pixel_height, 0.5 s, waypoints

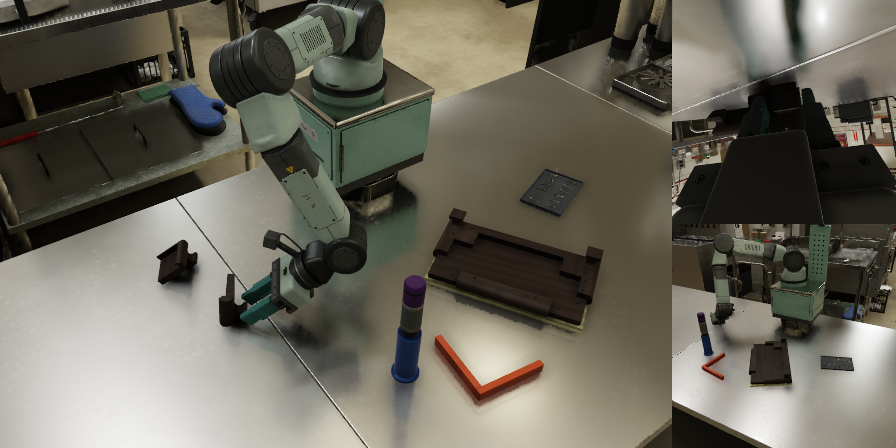R -158 853 763, -78 63 -5, 7 0 -100, 39. Camera 882, 0 65 76, 100 0 0

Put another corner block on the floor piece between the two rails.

R246310020500500500500
